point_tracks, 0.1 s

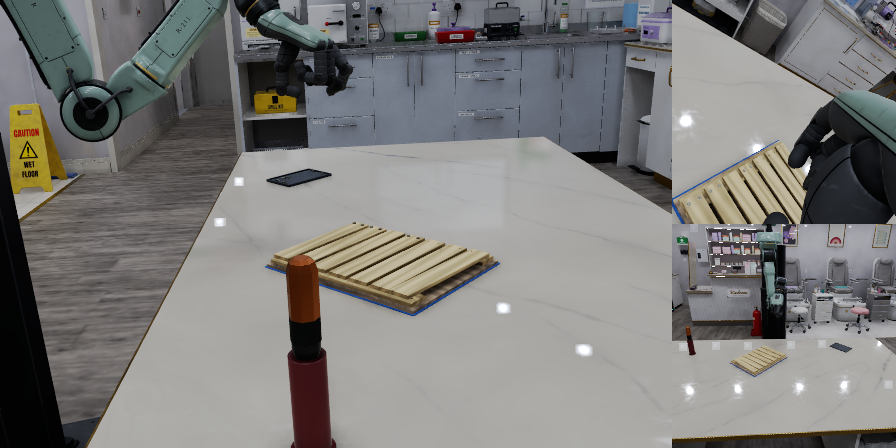R -40 -230 1222, 10 95 30, 96 0 -29, 29, tips 22 23 129, 22 90 130, 8 53 90, -13 48 80. Base. Camera 445, -5 -95 -32
0: (305.7, 29.3, 1.185)
1: (300.3, 98.0, 1.229)
2: (325.7, 96.4, 1.215)
3: (0.022, 0.023, 0.129)
4: (0.022, 0.090, 0.130)
5: (0.008, 0.053, 0.090)
6: (-0.013, 0.048, 0.080)
base: (0.000, 0.000, 0.000)

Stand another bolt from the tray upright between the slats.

0: (305.6, 30.2, 1.232)
1: (300.3, 96.3, 1.276)
2: (325.5, 94.4, 1.265)
3: (0.022, 0.023, 0.128)
6: (-0.013, 0.048, 0.079)
